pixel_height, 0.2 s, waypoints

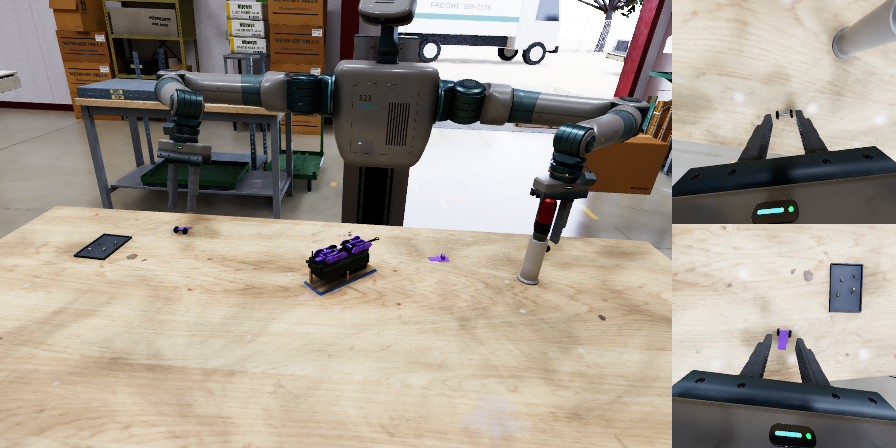R -391 453 1017, -8 96 -27, -96 -1 27, 44. L 561 488 959, 0 100 1, -97 1 -24, 44. Base. Camera 527, 2 44 90, 100 -4 0

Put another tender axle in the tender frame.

L544239035499501501500 B500500500
